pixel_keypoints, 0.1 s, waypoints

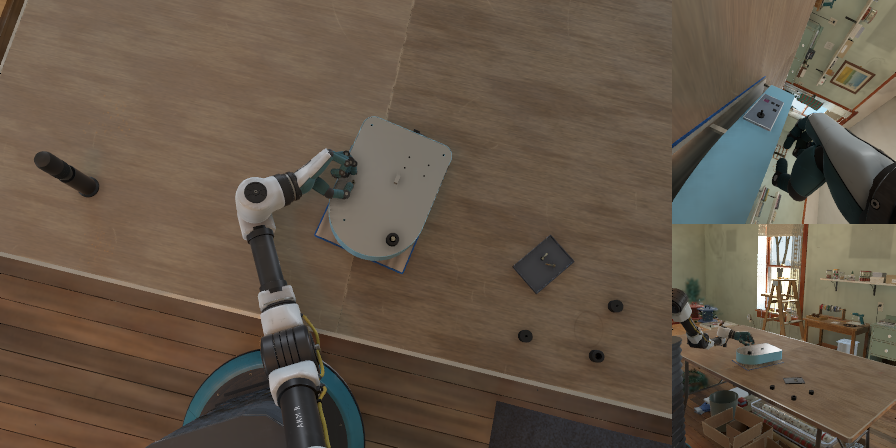R 44 -91 1194, 93 27 25, 23 -95 19, 7, tips 17 31 107, 18 63 108, 6 43 72, -10 40 63, -21 40 57. Base. Camera 1259, 0 -19 -98

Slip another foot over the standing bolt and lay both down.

R466400471519434477521420476t500500500i499500500m500500500r500500502l500500502 B500500500
